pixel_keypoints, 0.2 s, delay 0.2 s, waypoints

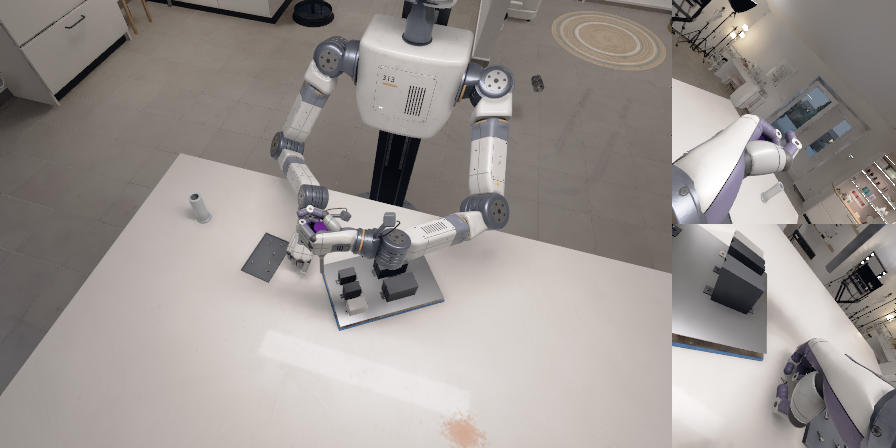R -94 122 1159, -13 56 82, -18 79 -58, 7, tips 17 31 106, 18 63 107, 6 43 74, -10 40 66, -21 39 59. L -80 -27 850, -68 -65 34, 72 -50 48, 0, tips 43 -65 101, 20 -38 75, 5 -38 75, -10 -36 73, -25 -39 72. Base. Camera 1784, 2 -56 -83

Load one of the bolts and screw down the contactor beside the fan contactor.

R471528504470555501469562506t501506498i501494498m500500495r500500496l501501496 L500535500467479500461485500t491500501i500496478m502497478r500494473l503498473 B500499500
